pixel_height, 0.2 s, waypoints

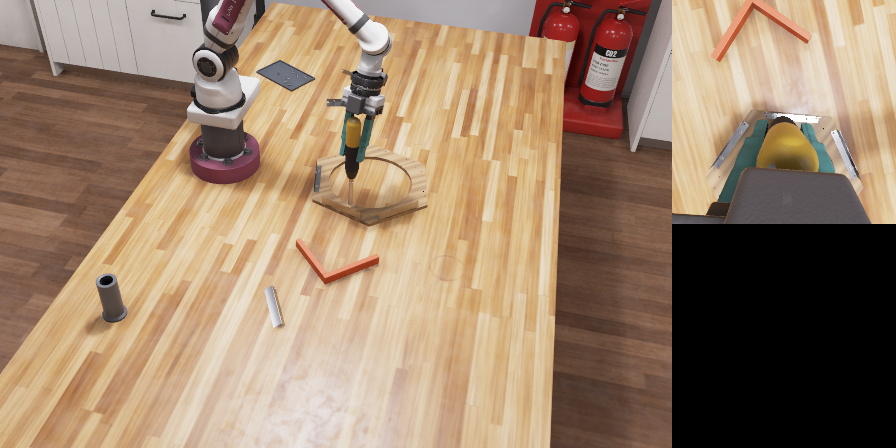R 55 934 1281, -16 96 -25, -84 0 54, 31. Camera 1107, 1 66 75, 100 -2 0

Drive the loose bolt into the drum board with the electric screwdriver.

R351152175500500500469
